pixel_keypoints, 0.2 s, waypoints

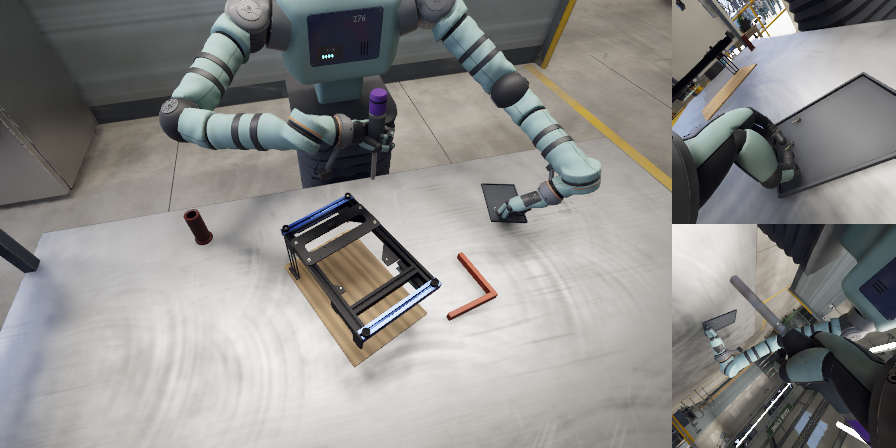R 132 -167 708, 95 31 -8, 27 -61 74, 0, tips 31 55 85, 16 29 61, 5 28 61. L 480 -18 957, 1 52 85, 99 -15 8, 5, tips 14 -26 90, 15 -52 92, 5 -36 62. Base. Camera 744, -4 -64 -77

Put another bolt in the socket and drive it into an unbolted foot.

R508352499562381500563375500t498504498i502509484m500512486 L689451503672489502666490503t501497499i501504499m500500499 B500500500
